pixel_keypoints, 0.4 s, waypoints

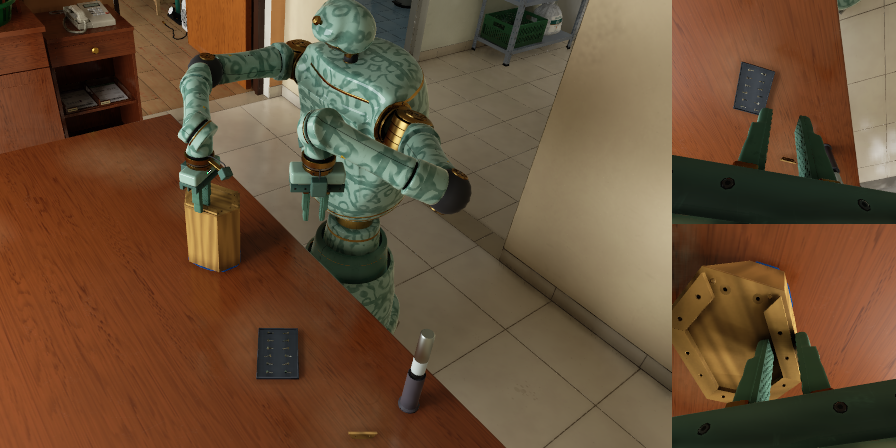R -335 -50 1509, -9 78 62, -38 55 -74, 24. L -48 -22 1298, -9 78 62, 99 -1 16, 24. Base. Camera 1133, 9 -78 -62

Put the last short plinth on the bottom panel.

R364407499371460499362474499 L481414500487483500467484500 B500500500
